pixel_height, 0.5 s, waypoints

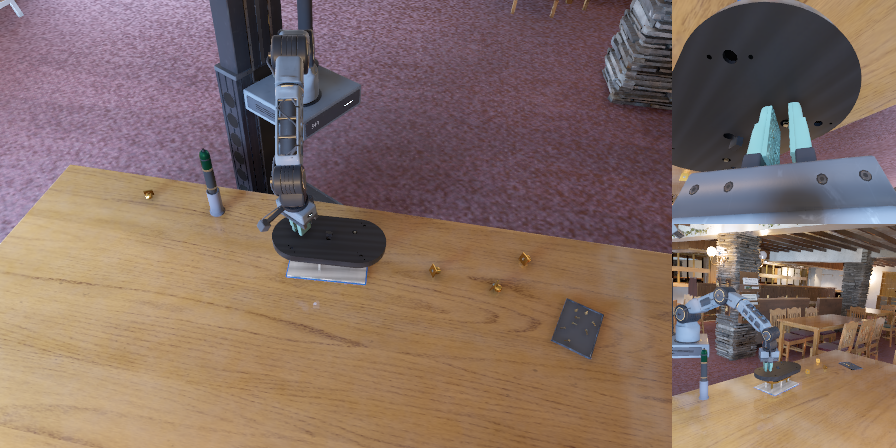R -82 970 891, 11 99 11, -75 1 66, 13. Base. Camera 1088, 1 73 68, 100 -1 0

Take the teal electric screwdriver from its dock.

R300220140 B500500500
